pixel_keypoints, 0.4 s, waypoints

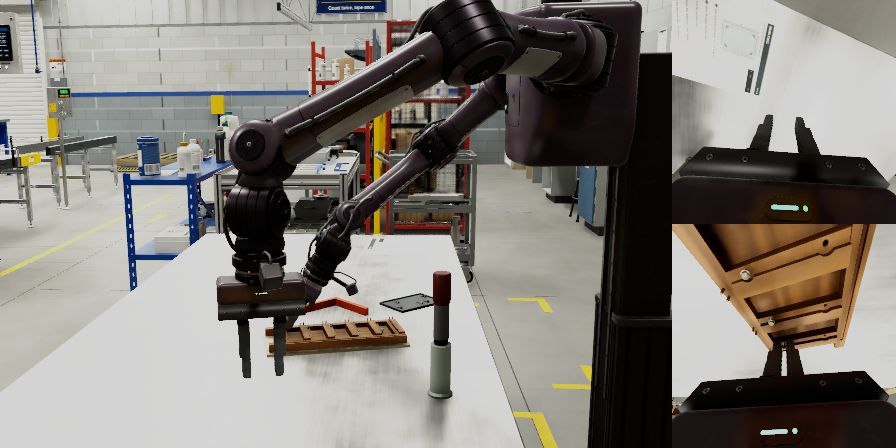R -108 228 1648, -49 85 19, -3 20 -98, 6. L -96 187 943, 1 98 19, -98 4 -17, 31. Base. Camera 1336, -1 -98 -19

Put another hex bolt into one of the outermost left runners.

R478584501454644505452653496 L424578501407711501446708501 B500500500
